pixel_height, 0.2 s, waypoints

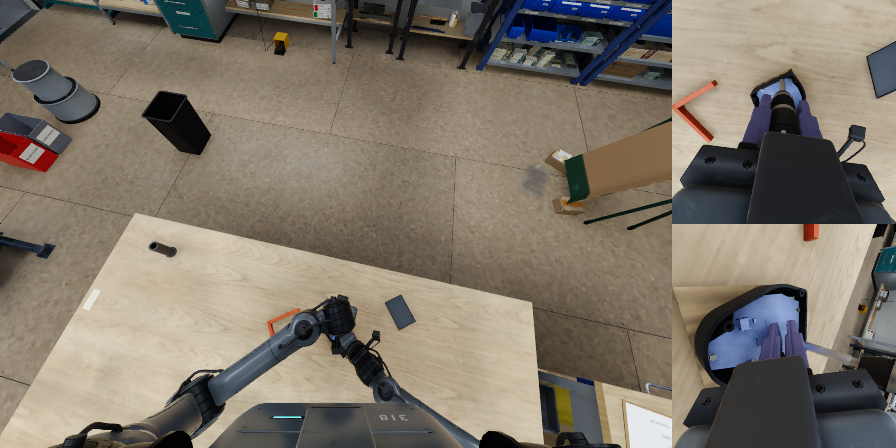R 1 919 -48, -47 69 54, -37 -72 59, 9. L 12 789 9, 3 99 11, 96 0 -27, 31. Base. Head 0 69. Camera 970, 0 93 36, 100 0 0

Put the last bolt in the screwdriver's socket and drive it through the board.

R335324048500500500501 L338307177500500500469 B500500500
